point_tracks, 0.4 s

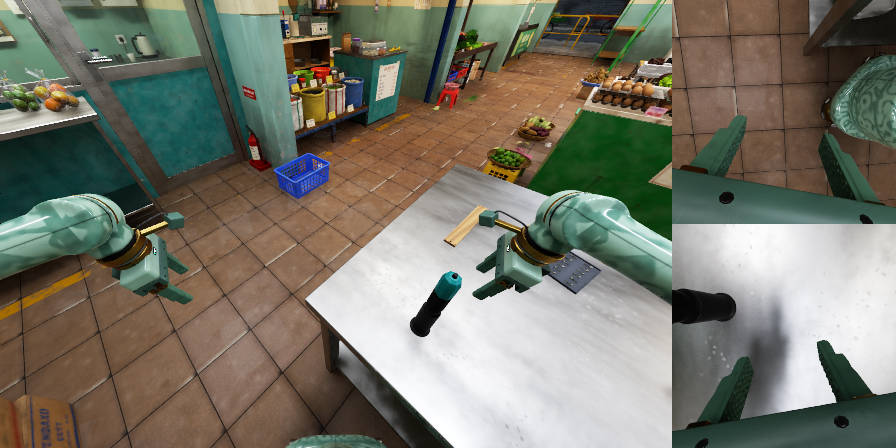R 318 123 488, -18 62 76, 49 -61 62, 64. L -331 127 483, 18 62 77, 51 61 -61, 72. Base. Head -1 45. Camera 566, 0 -71 -71
0: (527.0, 250.1, 0.396)
1: (479.3, 295.0, 0.462)
2: (482.7, 265.2, 0.514)
10: (133.4, 253.3, 0.391)
11: (183.9, 299.3, 0.455)
12: (179.8, 266.4, 0.511)
base: (0.000, 0.000, 0.000)
head: (-0.011, 0.785)

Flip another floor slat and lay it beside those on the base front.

0: (527.7, 250.4, 0.396)
1: (479.7, 295.2, 0.462)
2: (483.1, 265.4, 0.514)
10: (133.6, 253.4, 0.391)
11: (184.0, 299.4, 0.455)
12: (179.9, 266.4, 0.511)
base: (0.005, 0.007, 0.009)
